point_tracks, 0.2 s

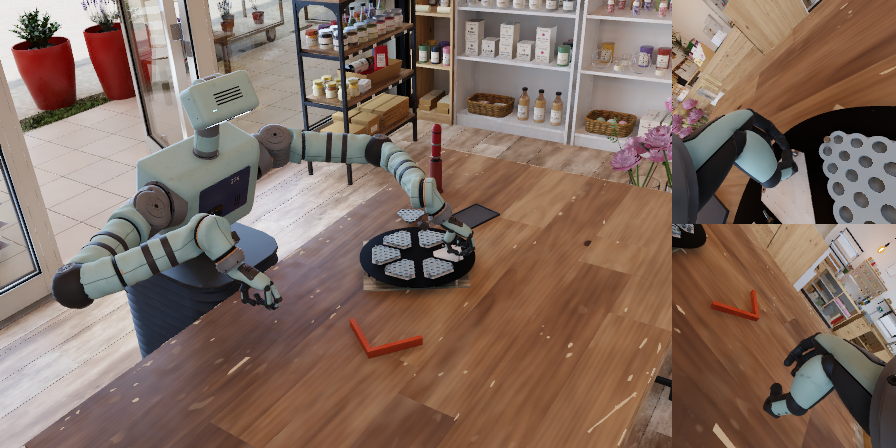R -159 182 1482, 7 87 48, 89 16 -42, 18, tips 14 18 91, 14 60 92, 5 36 62. L 326 83 1816, 4 87 48, -99 -2 13, 0, tips 15 -32 90, 16 -45 92, 5 -38 54. Base. Camera 1007, -7 -87 -48
0: (254.0, 260.2, 1.424)
1: (253.7, 305.6, 1.490)
2: (268.6, 309.3, 1.474)
3: (0.014, 0.018, 0.091)
4: (0.014, 0.060, 0.092)
5: (0.005, 0.036, 0.062)
10: (460.4, 214.3, 1.758)
11: (454.6, 254.2, 1.817)
12: (462.3, 254.4, 1.815)
13: (0.015, -0.032, 0.090)
14: (0.016, -0.045, 0.092)
15: (0.005, -0.038, 0.054)
base: (0.000, 0.000, 0.000)

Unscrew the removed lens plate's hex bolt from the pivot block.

0: (253.9, 260.3, 1.424)
1: (253.6, 305.7, 1.490)
2: (268.6, 309.4, 1.474)
3: (0.013, 0.018, 0.091)
5: (0.005, 0.036, 0.063)
10: (459.6, 214.6, 1.758)
11: (454.1, 255.0, 1.815)
12: (461.5, 254.3, 1.816)
13: (0.015, -0.035, 0.089)
14: (0.016, -0.041, 0.090)
15: (0.005, -0.037, 0.054)
